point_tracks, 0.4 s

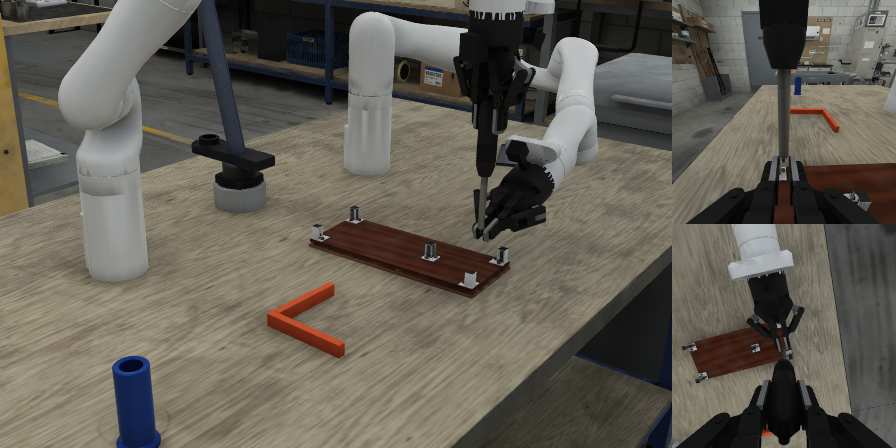R 221 -158 1172, 1 92 39, 62 30 -73, 28. L 235 4 1258, -62 52 -59, -77 -25 58, 10. Camera 571, 1 -92 -38
0: (494.5, 28.2, 1.125)
1: (476.3, 109.8, 1.189)
2: (501.7, 116.5, 1.154)
10: (524.5, 187.4, 1.329)
11: (478.7, 223.4, 1.267)
12: (495.9, 228.3, 1.249)

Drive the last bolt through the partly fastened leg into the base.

0: (494.2, 29.4, 1.124)
1: (483.3, 112.9, 1.178)
2: (493.9, 115.7, 1.163)
10: (528.8, 184.0, 1.335)
11: (481.1, 220.5, 1.277)
12: (501.5, 226.4, 1.256)
